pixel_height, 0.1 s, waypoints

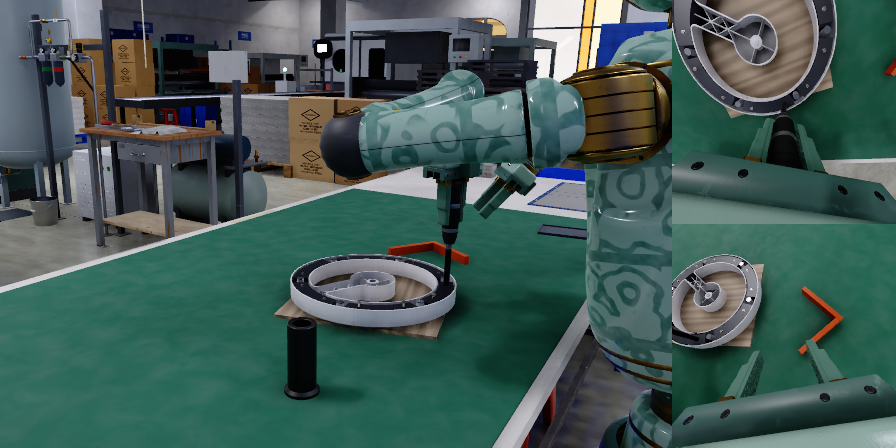R 320 280 1241, -64 77 3, 5 0 100, 60. L 208 247 1026, 0 100 0, 74 0 67, 29. Base. Camera 417, 0 25 97, 100 -1 0

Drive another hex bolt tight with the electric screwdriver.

R481207136500499499500 L449217166500499500490 B500500500
